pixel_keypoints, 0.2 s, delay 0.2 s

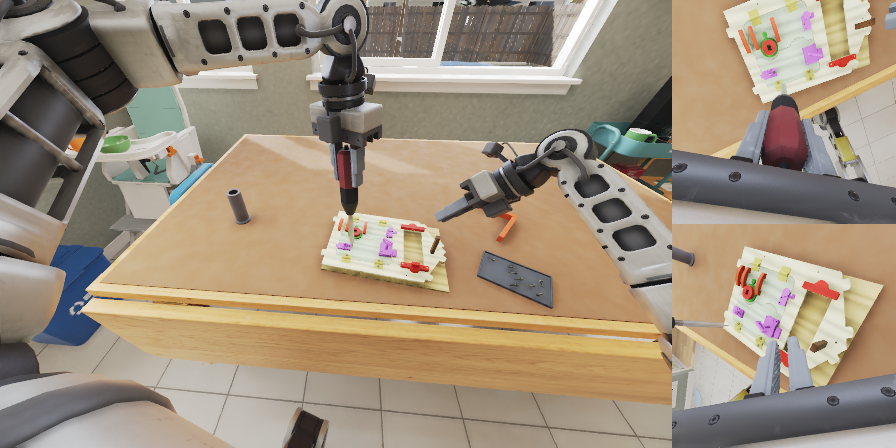R 237 -18 493, -56 43 71, 80 7 60, 10. L 22 -89 414, 9 76 65, 71 41 -57, 34. Base. Head 20 42. Camera 459, 0 -74 -67

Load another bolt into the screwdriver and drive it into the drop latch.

R709438419641492458653503426 L514356499515458531508451482 B500500500
